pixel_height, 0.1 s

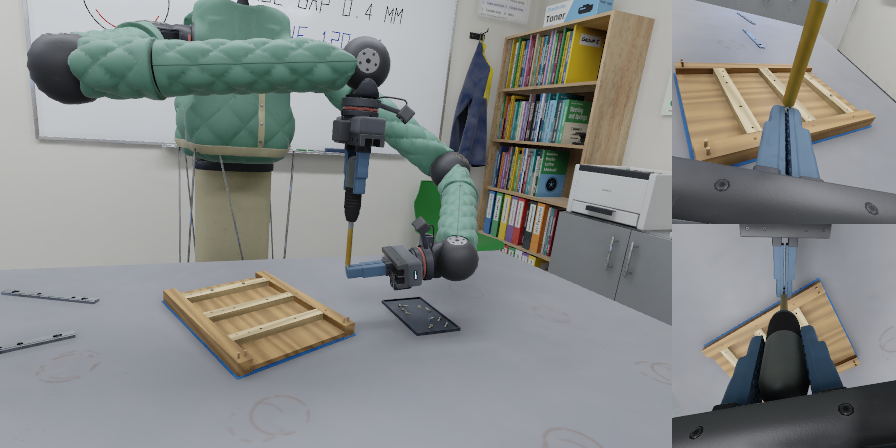R 41 102 747, 0 100 0, 39 0 -92, 31. L 50 267 748, -98 14 -15, -15 -1 99, 2. Camera 362, 2 23 97, 100 -7 0

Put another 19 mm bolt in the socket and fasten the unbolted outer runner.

R353184260500529500470 L351270095500500500498
